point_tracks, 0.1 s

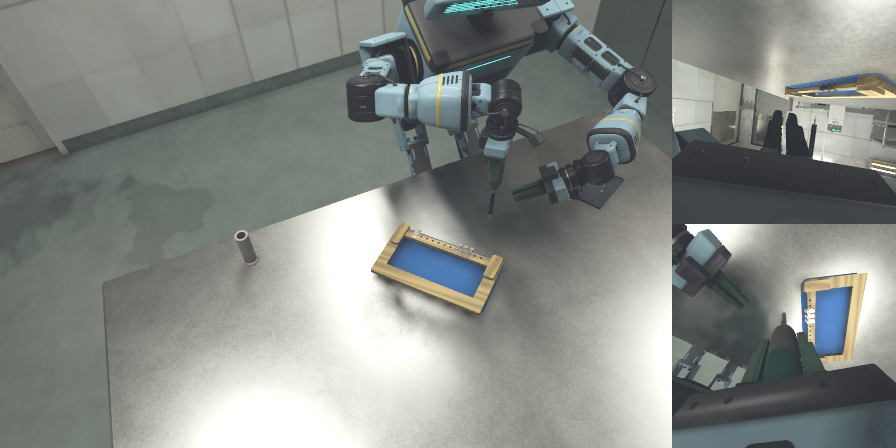R 392 -129 1295, 13 66 74, -40 72 -57, 36. L 499 -79 1453, -86 32 39, -6 69 -72, 8. Base. Camera 1197, -12 -65 -75
0: (499.9, 131.8, 1.206)
1: (497.7, 162.8, 1.311)
2: (492.4, 178.0, 1.279)
10: (561.8, 178.6, 1.407)
11: (517.7, 197.4, 1.444)
12: (515.9, 190.9, 1.463)
base: (0.000, 0.000, 0.000)

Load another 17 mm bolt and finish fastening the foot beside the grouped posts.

0: (504.6, 150.7, 1.185)
1: (500.4, 185.9, 1.280)
2: (498.5, 191.5, 1.268)
10: (575.7, 168.7, 1.404)
11: (534.4, 193.2, 1.454)
12: (533.0, 187.3, 1.477)
